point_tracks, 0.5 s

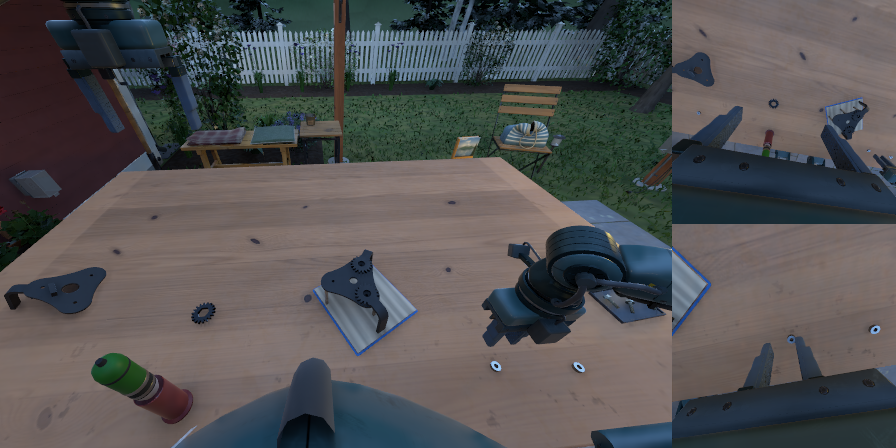R 292 199 418, 0 76 65, 100 -5 7, 31. L -285 -160 372, 0 75 66, 100 -6 6, 110. Base. Head -5 41. Camera 504, 0 -75 -66
0: (538.6, 298.1, 0.340)
1: (486.7, 337.3, 0.416)
2: (514.3, 334.8, 0.420)
10: (104.2, 20.1, 0.293)
11: (196.1, 119.5, 0.376)
12: (109.6, 122.1, 0.368)
base: (0.000, 0.000, 0.000)
head: (-0.083, 0.717)

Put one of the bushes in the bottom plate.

0: (534.7, 320.7, 0.353)
1: (485.4, 354.8, 0.429)
2: (511.4, 352.2, 0.432)
10: (104.2, 20.4, 0.293)
11: (196.1, 119.8, 0.376)
12: (109.6, 122.3, 0.368)
